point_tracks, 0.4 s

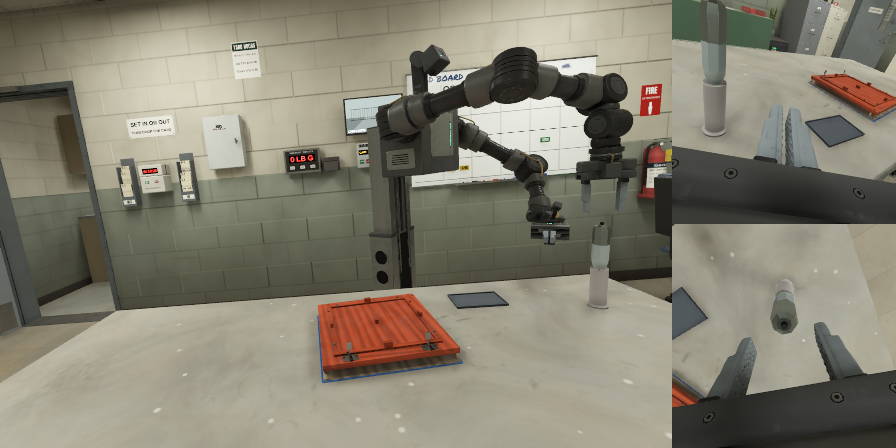R 698 -45 822, 9 98 18, 94 -3 -33, 60. L 691 49 1020, -56 25 -79, -82 -2 57, 6. Base. Camera 428, -9 -98 -16
0: (604.5, 159.0, 0.801)
1: (583.3, 206.3, 0.835)
2: (620.7, 204.9, 0.809)
10: (548.8, 228.3, 1.115)
11: (543.3, 238.0, 1.027)
12: (552.9, 238.3, 1.013)
base: (0.000, 0.000, 0.000)

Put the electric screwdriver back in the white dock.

done
